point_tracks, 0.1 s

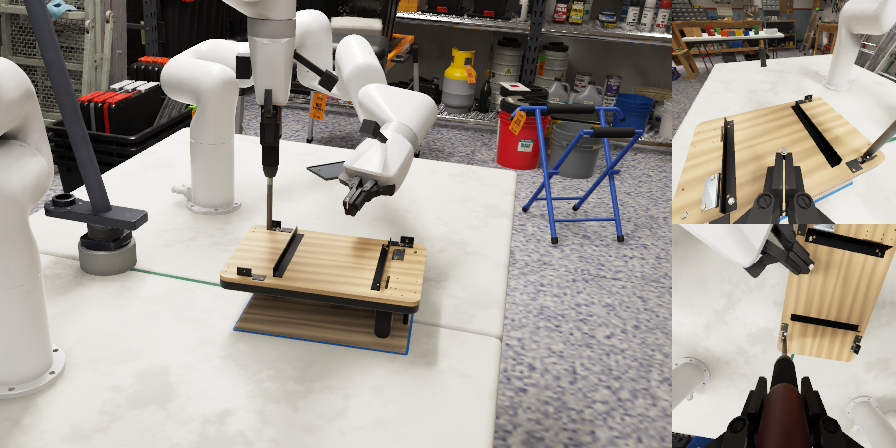R -107 -160 1161, -4 92 40, -1 40 -92, 34. L 32 -40 1195, -48 67 -57, -86 -24 44, 2. Camera 610, 5 -91 -40
0: (270.6, 53.3, 1.113)
1: (271.6, 122.3, 1.186)
2: (268.6, 131.2, 1.136)
10: (384.9, 156.1, 1.263)
11: (348.5, 198.1, 1.200)
12: (359.6, 201.0, 1.190)

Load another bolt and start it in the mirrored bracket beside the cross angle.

0: (270.6, 48.1, 1.110)
1: (270.0, 120.2, 1.167)
2: (268.9, 123.5, 1.149)
10: (383.5, 161.7, 1.258)
11: (347.4, 204.3, 1.195)
12: (357.7, 207.0, 1.186)
